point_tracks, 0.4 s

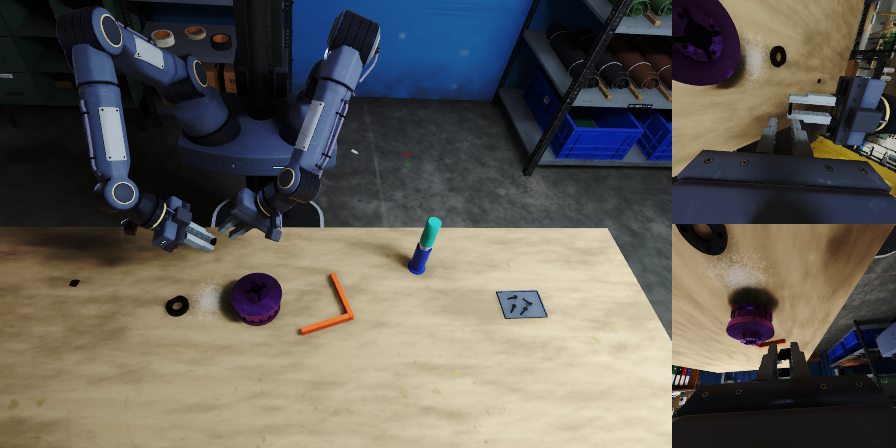R -294 43 1028, 64 45 62, -6 -78 63, 18. L -246 16 1026, -76 44 47, -65 -45 -62, 20. Base. Camera 987, 8 -63 -77
0: (161.1, 217.7, 0.953)
1: (206.2, 248.4, 1.016)
2: (208.1, 235.1, 1.040)
10: (263.5, 205.7, 0.969)
11: (220.6, 226.1, 1.013)
12: (234.4, 233.8, 1.038)
base: (0.000, 0.000, 0.000)

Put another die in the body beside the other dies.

0: (164.8, 220.3, 0.961)
1: (209.5, 249.7, 1.025)
2: (211.1, 237.9, 1.047)
10: (261.0, 207.2, 0.973)
11: (218.4, 227.6, 1.018)
12: (232.2, 235.1, 1.042)
